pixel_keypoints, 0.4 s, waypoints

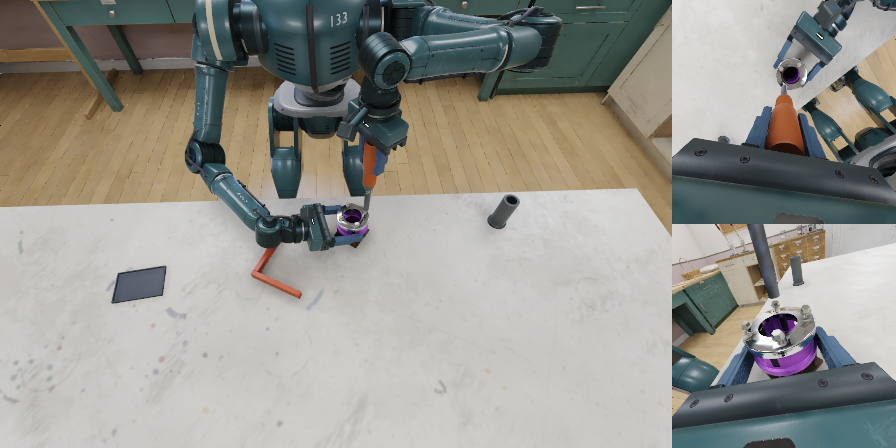R 41 -2 817, 94 -9 32, 26 80 -55, 80. L 72 -123 649, 1 55 83, -59 -67 45, 34. Base. Camera 724, -1 -56 -83

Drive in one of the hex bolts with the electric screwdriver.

R469504500510477497520519504 L540333506531403493537413516
